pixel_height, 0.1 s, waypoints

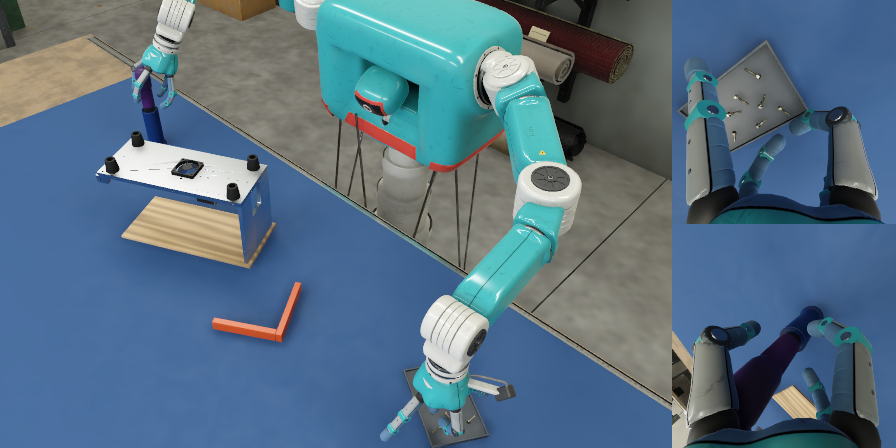R -445 772 1335, -42 89 -15, 83 31 -47, 70, tips 0 -42 123, 41 0 123, 0 42 123, -41 0 123. L 161 867 531, 0 100 0, 43 0 -90, 10, tips 0 17 110, 90 0 114, 0 -7 110, -90 0 114. Base. Camera 910, 0 66 75, 100 -1 0

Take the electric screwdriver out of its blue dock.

R149099125501500500501t500500500i500500500m500500500r500500500 L435414043t500500500i502500498m500499499r499500498 B500500500
